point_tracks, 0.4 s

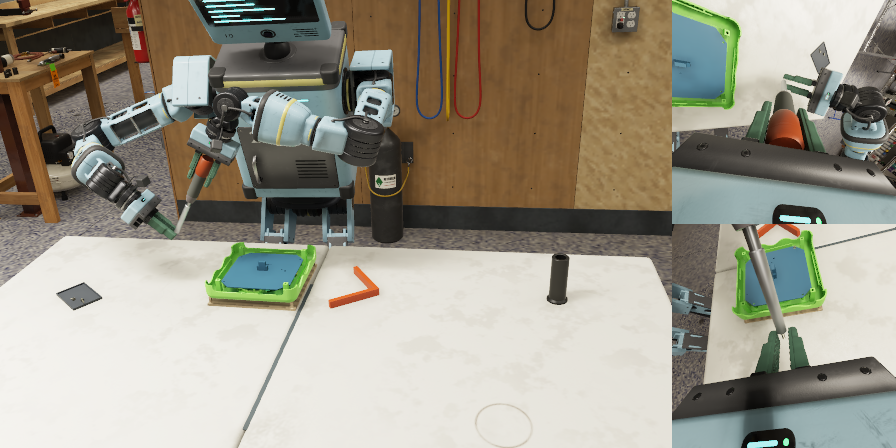R -419 22 1701, 76 62 17, -15 43 -89, 14. L -332 -113 1622, -44 79 44, -89 -46 -7, 35. Base. Camera 868, -7 -90 -42
0: (133.0, 202.1, 1.680)
1: (173.7, 228.6, 1.716)
2: (168.9, 234.5, 1.685)
10: (216.6, 135.1, 1.570)
11: (188.7, 171.4, 1.620)
12: (208.9, 181.7, 1.624)
base: (0.000, 0.000, 0.000)

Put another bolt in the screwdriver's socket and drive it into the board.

0: (130.7, 200.4, 1.679)
1: (171.5, 226.9, 1.714)
2: (166.6, 232.7, 1.684)
10: (218.0, 132.4, 1.566)
11: (196.3, 172.1, 1.618)
12: (203.9, 175.9, 1.619)
